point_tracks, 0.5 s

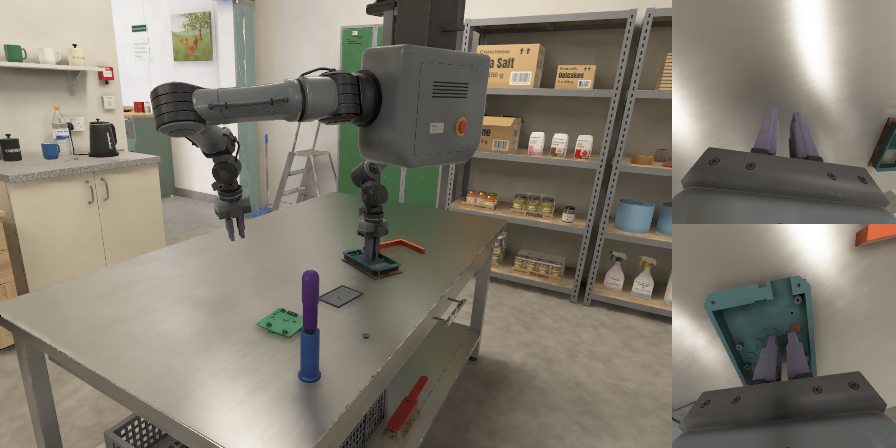R 121 106 1476, -2 95 30, 84 -14 52, 14. L -299 32 1299, 2 88 48, 87 -25 42, 20. Base. Camera 561, 3 -96 -29
0: (372.3, 220.3, 1.440)
1: (366.6, 254.9, 1.467)
2: (374.5, 253.1, 1.484)
10: (230.3, 197.3, 1.242)
11: (242.0, 231.9, 1.307)
12: (229.1, 235.3, 1.290)
base: (0.000, 0.000, 0.000)

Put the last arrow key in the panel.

0: (372.2, 221.3, 1.441)
1: (366.8, 255.7, 1.468)
2: (374.1, 254.0, 1.485)
